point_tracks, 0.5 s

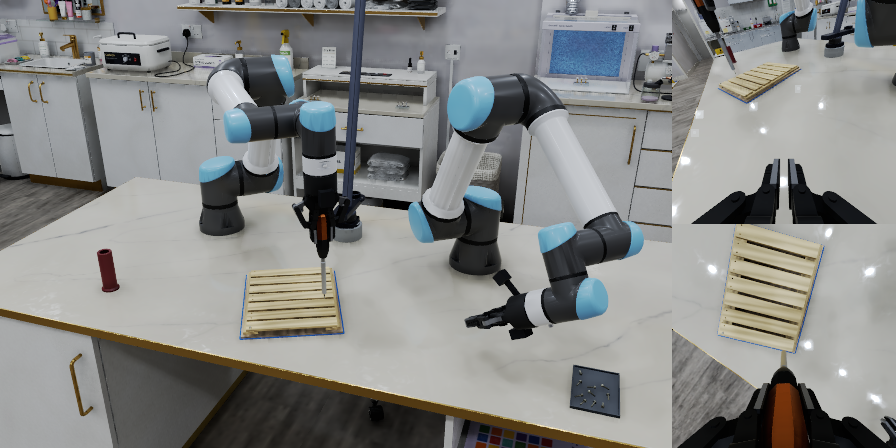R -32 19 1518, 3 91 41, 95 -15 28, 31. L 318 218 1485, -66 26 70, 69 -15 71, 8. Camera 905, -2 -91 -41
0: (319.4, 182.3, 1.469)
1: (310.7, 232.8, 1.511)
2: (331.8, 229.4, 1.525)
10: (521.6, 310.7, 1.401)
11: (479.2, 318.1, 1.495)
12: (472.5, 321.3, 1.475)

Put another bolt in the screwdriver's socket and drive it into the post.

0: (271.0, 191.5, 1.475)
1: (265.4, 241.1, 1.518)
2: (282.8, 238.4, 1.530)
10: (567.8, 306.9, 1.354)
11: (534.6, 334.1, 1.442)
12: (527.2, 337.8, 1.423)
